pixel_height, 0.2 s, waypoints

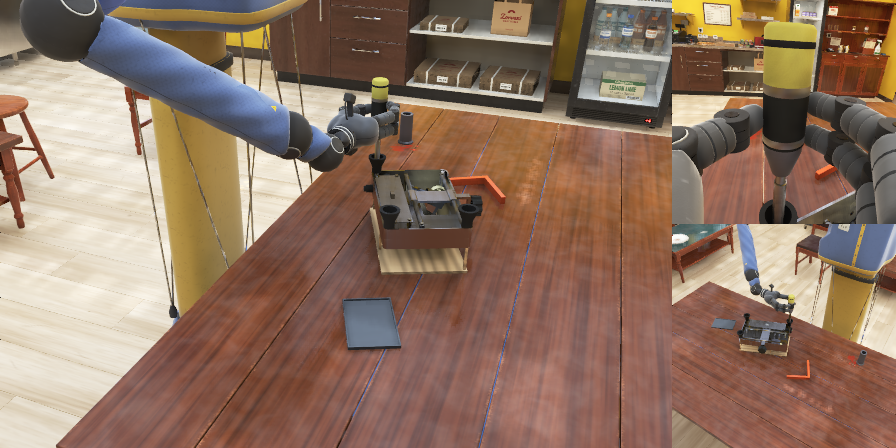R 98 495 1426, 45 -1 89, 89 0 -45, 31, tips 0 -27 176, 15 27 178, -15 27 178. Base. Camera 757, 0 48 87, 100 -1 0

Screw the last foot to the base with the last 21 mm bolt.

R377110264500500500485t500521492i500484495m500483494 B500500500
